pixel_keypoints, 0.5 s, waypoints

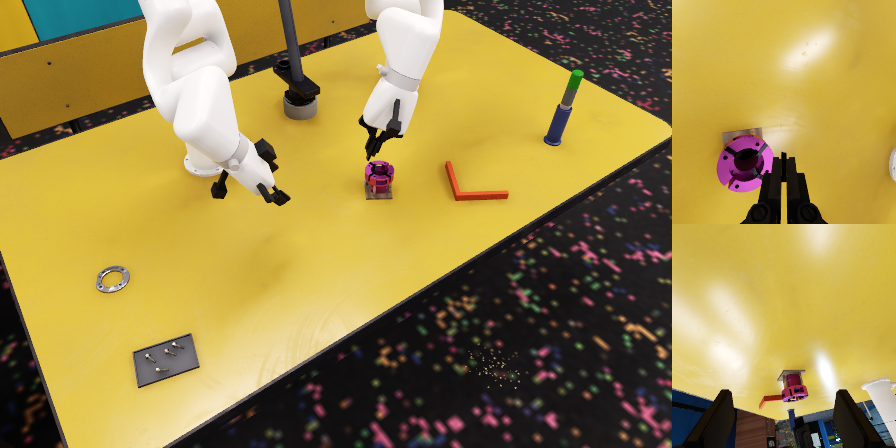R -131 -88 1143, 46 35 82, -34 -78 52, 82. L 88 -185 1220, -34 80 49, -94 -27 -22, 4. Camera 1674, 1 -69 -73

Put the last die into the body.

R359427485388503487390443487 L556318508547380534553385523
